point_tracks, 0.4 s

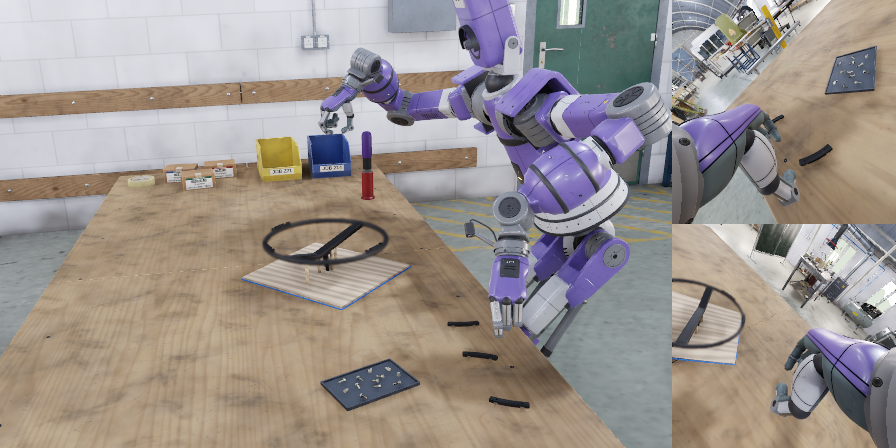R 3 -254 1882, 3 95 32, -91 16 -39, 13, tips 18 27 107, 17 67 108, 6 43 74, -10 40 66. L 301 197 1215, 4 95 32, 26 -32 91, 31, tips 16 -14 110, 16 -76 108, 6 -44 74, -10 -41 66. Base. Camera 646, -4 -95 -32
0: (334.7, 91.8, 1.844)
1: (341.4, 133.5, 1.889)
2: (330.9, 134.8, 1.876)
3: (0.018, 0.027, 0.107)
4: (0.017, 0.067, 0.108)
5: (0.006, 0.043, 0.074)
6: (-0.010, 0.040, 0.066)
10: (501.1, 269.8, 1.176)
11: (498.8, 323.5, 1.238)
12: (497.9, 336.5, 1.192)
13: (0.016, -0.014, 0.110)
14: (0.016, -0.076, 0.108)
15: (0.006, -0.044, 0.074)
16: (-0.010, -0.041, 0.066)
base: (0.000, 0.000, 0.000)

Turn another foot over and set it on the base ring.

0: (335.0, 91.6, 1.844)
1: (341.7, 133.4, 1.889)
2: (331.1, 134.7, 1.876)
3: (0.017, 0.027, 0.107)
10: (501.5, 272.3, 1.179)
11: (499.0, 328.0, 1.232)
12: (498.4, 336.6, 1.201)
13: (0.017, -0.025, 0.107)
14: (0.017, -0.068, 0.108)
